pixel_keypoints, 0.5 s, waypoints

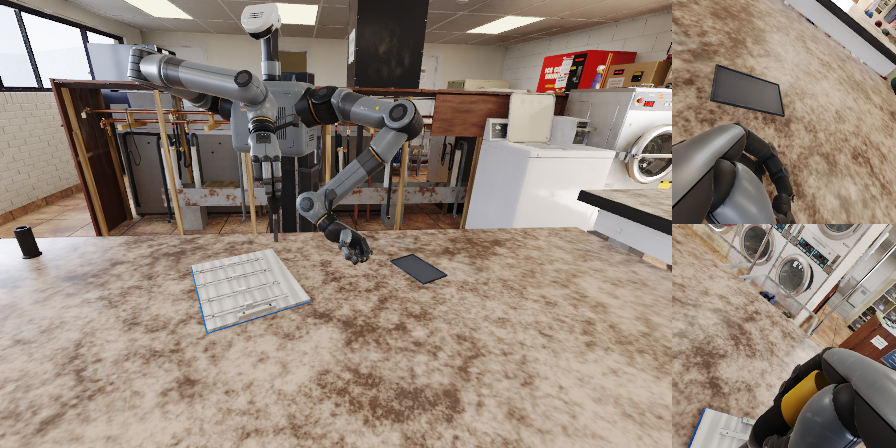R -153 -87 759, 1 94 35, 19 34 -92, 27, tips 17 27 123, 26 71 125, 6 69 124, -14 42 56. L 63 101 819, 21 74 -64, -81 -24 -54, 0, tips 18 -39 107, 24 -50 109, 6 -44 70, -13 -40 62. Base. Camera 1245, 2 -92 -38

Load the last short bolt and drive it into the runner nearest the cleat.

R446356535449428524451431545t504533487i500483495m499484493r500500500 L510507533494542526499548513t500498499i500501499m500500500r500500500 B500500500
